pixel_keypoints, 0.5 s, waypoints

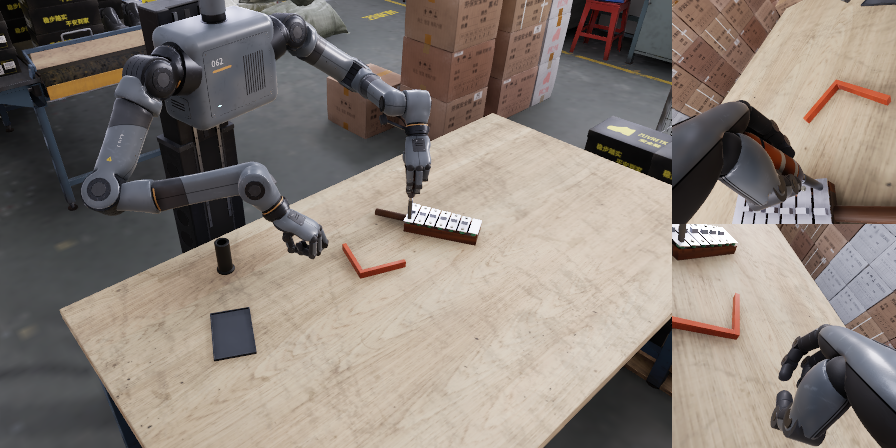R -71 73 1351, 0 81 59, 98 12 -16, 3, tips 17 33 107, 25 60 109, 6 44 75, -13 41 67. L 206 -106 1555, 0 79 61, -6 -61 79, 21, tips 17 -27 123, 25 -63 125, 6 -65 125, -14 -43 56. Base. Camera 991, -1 -81 -59

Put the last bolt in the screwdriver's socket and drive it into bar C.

R468483500466543500473545500t500500501i500500500m500500499r500500499 L577385500573437496574445503t503467487i500515495m500518491r500500500 B500500500
